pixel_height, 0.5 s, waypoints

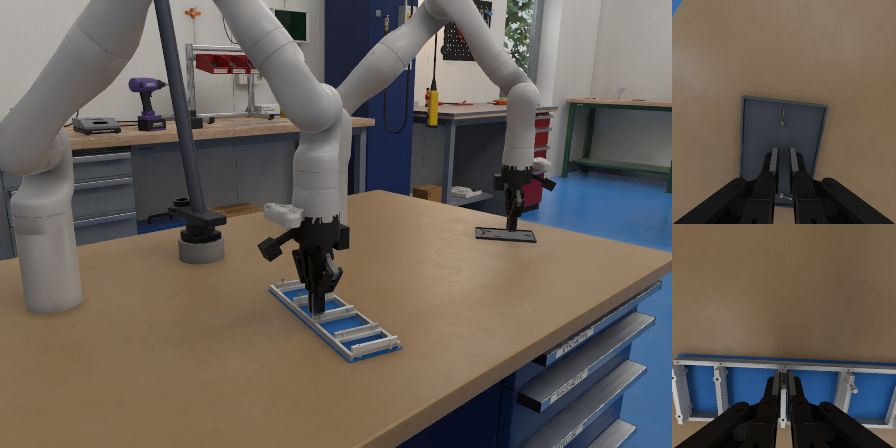R -29 360 856, 0 100 0, -52 0 86, 6. L 454 366 1386, 0 100 0, -10 0 -99, 10. Camera 408, 0 26 96, 100 -1 0

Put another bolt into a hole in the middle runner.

R315297047500570500494
